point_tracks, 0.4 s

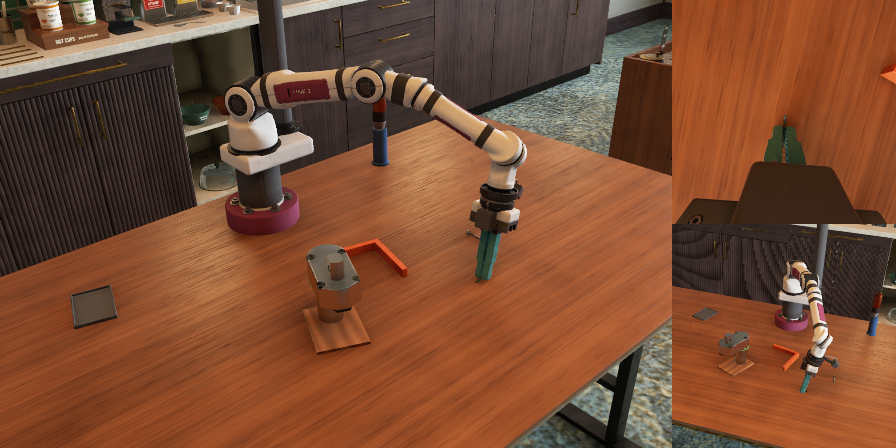R 286 93 1284, -9 93 35, -72 -31 62, 4. Camera 737, -5 -87 -49
0: (493.7, 213.3, 1.242)
1: (487.8, 273.3, 1.277)
2: (477.4, 269.0, 1.291)

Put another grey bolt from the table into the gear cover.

0: (493.7, 208.8, 1.236)
1: (487.1, 268.9, 1.272)
2: (478.2, 265.3, 1.285)
